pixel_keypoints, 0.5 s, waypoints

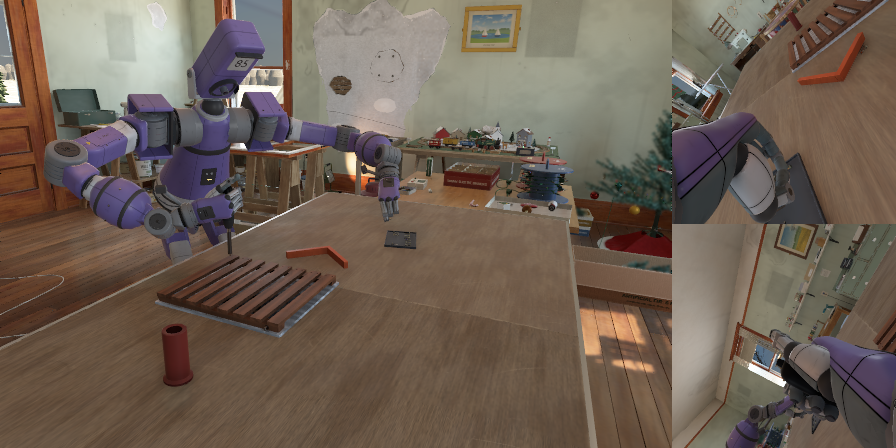R -253 -96 1241, 54 -49 69, 82 11 -56, 0, tips 67 94 79, 21 35 78, 5 30 66, -11 31 65. L 162 -7 1460, 12 97 22, 13 -23 96, 0, tips 18 -41 107, 19 -53 108, 7 -45 63, -10 -43 56. Base. Camera 1237, 2 -96 -29

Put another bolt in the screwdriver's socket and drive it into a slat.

R372481502402448501407450501t496502500i500500496m500501496r500501499 L530437492542492479540493479t503484490i503514490m500501501r500500501 B500500500
